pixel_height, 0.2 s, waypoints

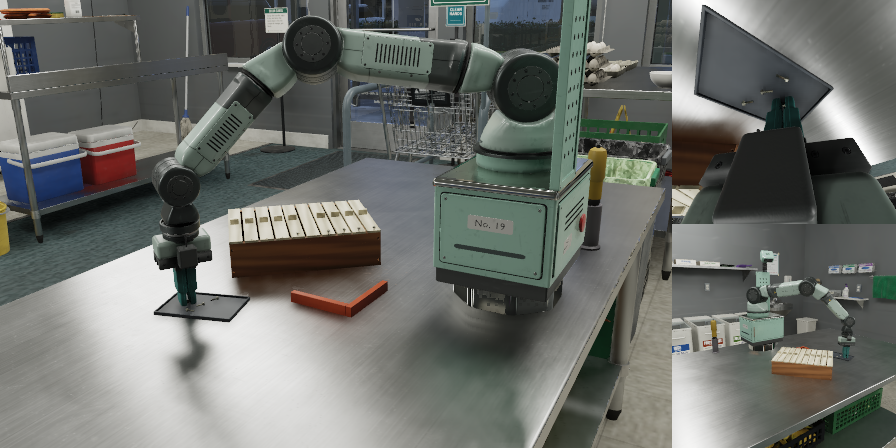R -290 497 1110, -3 100 7, -90 1 -44, 6. Camera 513, -1 31 95, 100 3 0

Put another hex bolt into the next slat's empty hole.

R186295016500500500515
